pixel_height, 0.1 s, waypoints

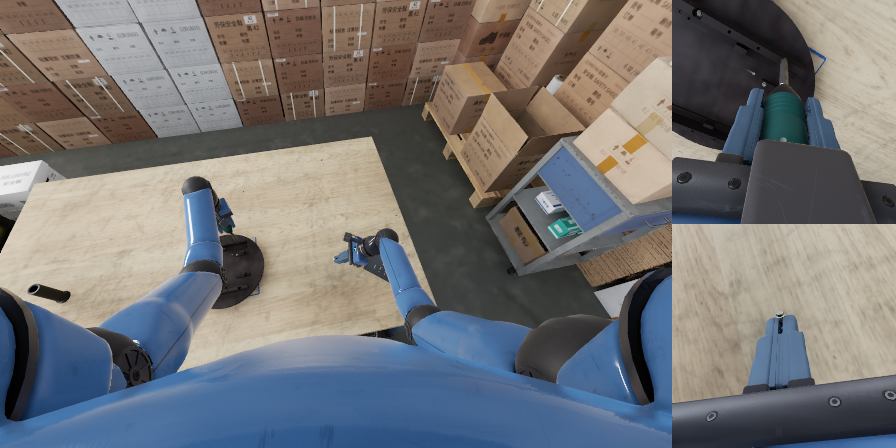R 10 901 365, -69 73 -1, -2 0 100, 2. L -406 822 465, 0 100 1, 85 -1 52, 36. Base. Camera 993, 0 87 50, 100 0 0

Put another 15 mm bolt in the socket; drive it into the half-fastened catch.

R338259091500499499498 L225226168500501501490 B500499500
